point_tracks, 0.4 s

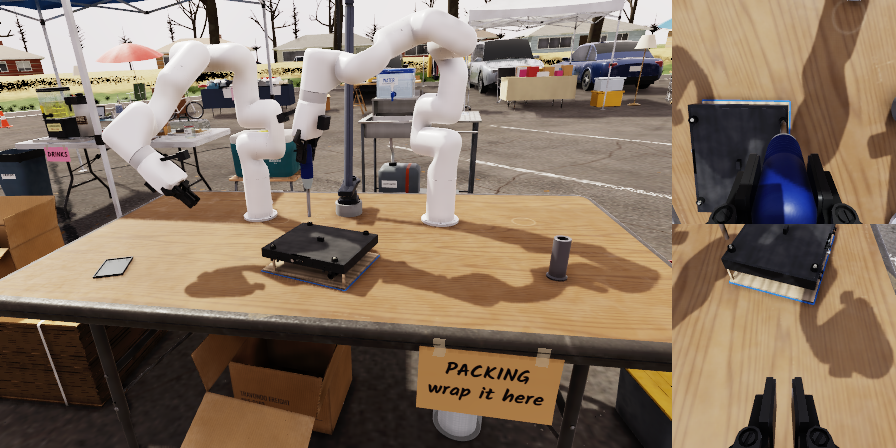R -421 -74 1174, 73 67 13, -18 37 -91, 12. L -87 -205 1193, -15 89 42, 47 -31 83, 36. Camera 524, -5 -93 -36
0: (154.9, 168.1, 1.158)
1: (190.7, 195.3, 1.188)
2: (185.0, 198.8, 1.159)
10: (310.3, 110.6, 1.142)
11: (309.9, 150.7, 1.216)
12: (299.7, 153.9, 1.170)

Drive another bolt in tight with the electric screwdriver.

10: (311.4, 115.8, 1.151)
11: (307.7, 156.5, 1.208)
12: (304.1, 157.6, 1.191)
